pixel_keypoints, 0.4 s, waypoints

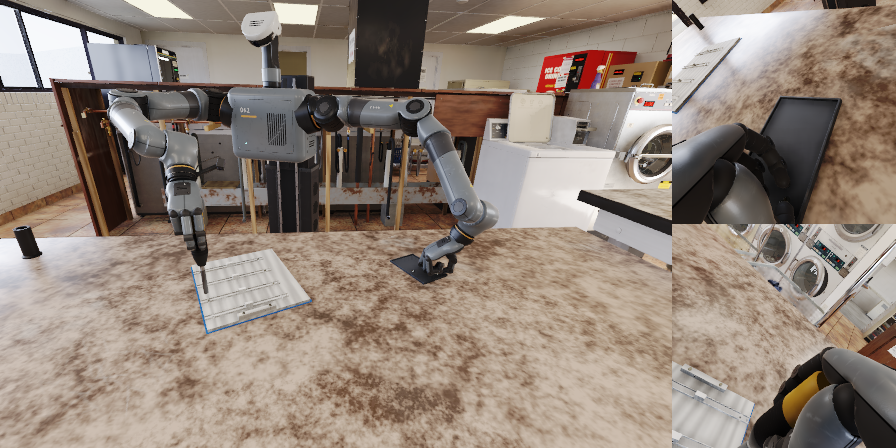R -315 37 707, 1 93 36, 33 33 -88, 27, tips 17 27 123, 26 70 124, 6 70 124, -14 42 56. L 300 148 918, 14 89 43, 98 -7 -18, 4, tips 17 -31 107, 25 -61 109, 6 -44 75, -13 -40 67. Base. Camera 1245, 2 -92 -38

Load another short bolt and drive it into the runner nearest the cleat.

R353445500363518490362526509t505534486i500483495m499484493r500500500 L599520500t500500501i500500500m500500500r500500500 B500500500
